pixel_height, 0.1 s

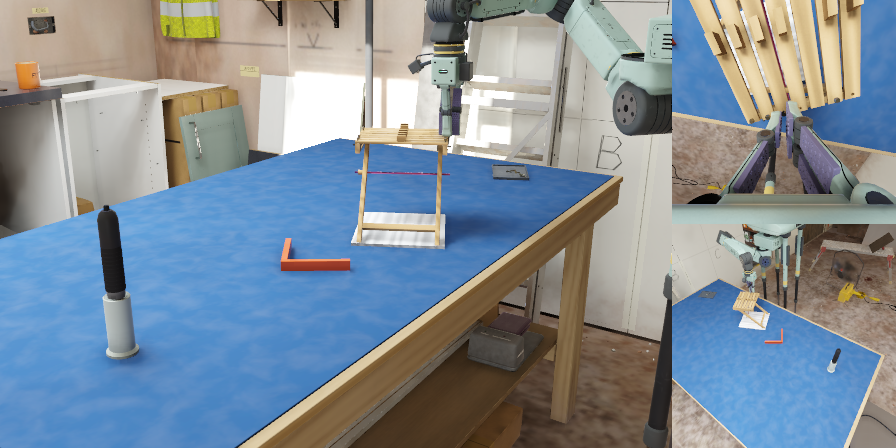R 232 302 1537, 2 100 -2, 41 1 91, 5. Base. Camera 529, 0 32 95, 100 1 0

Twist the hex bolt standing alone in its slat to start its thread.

R448128225500500500495 B500500500
